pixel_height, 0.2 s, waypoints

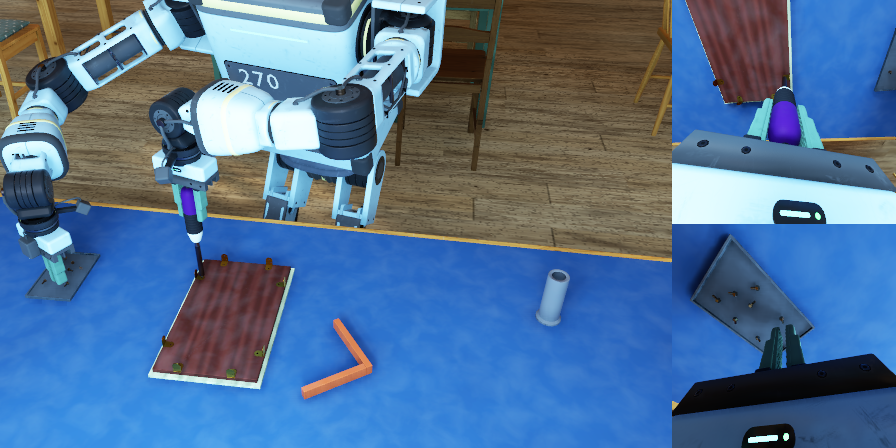R -564 842 987, 0 100 -1, 80 -1 -60, 7. L -276 696 1006, 0 100 1, -91 -1 42, 32. Base. Camera 878, 0 59 81, 100 0 0

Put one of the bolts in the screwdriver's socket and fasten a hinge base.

R057275036500500500501 L192211181500500499468
